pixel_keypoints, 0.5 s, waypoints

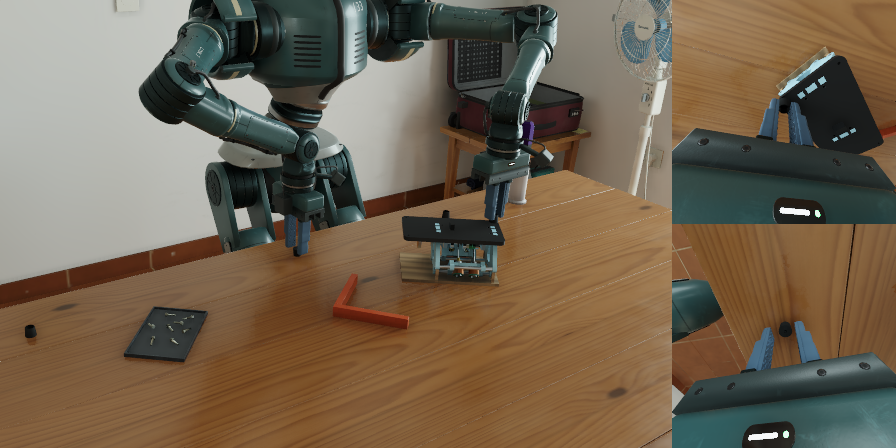R -79 41 1541, -5 92 40, 63 34 -70, 31. L 311 -24 1510, -4 91 40, -80 21 -56, 15. Base. Camera 688, 4 -91 -40

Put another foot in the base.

R461449500453525500467539500 L664394500653482503660479497 B500500500
